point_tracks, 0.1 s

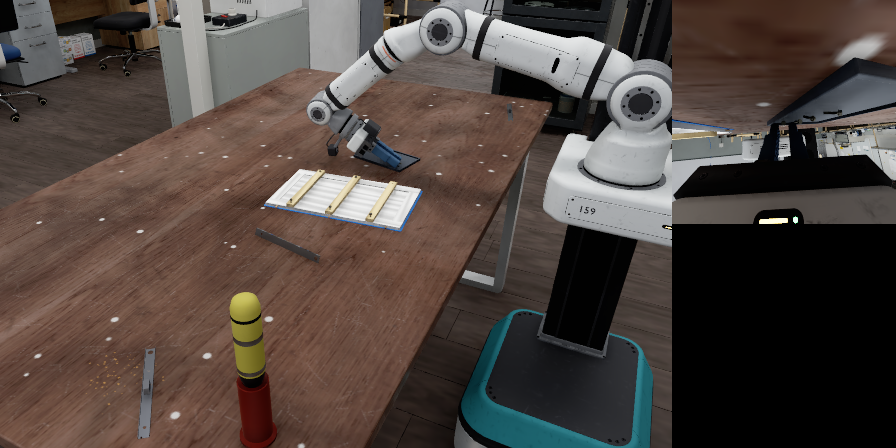R 149 -161 1424, 81 58 5, 30 -49 82, 13. Base. Camera 603, 0 -86 -51
0: (355.7, 131.3, 1.417)
1: (392.7, 161.9, 1.410)
2: (395.4, 156.7, 1.437)
base: (0.000, 0.000, 0.000)

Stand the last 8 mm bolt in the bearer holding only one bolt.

0: (355.7, 132.0, 1.419)
1: (392.8, 162.3, 1.413)
2: (395.2, 157.8, 1.437)
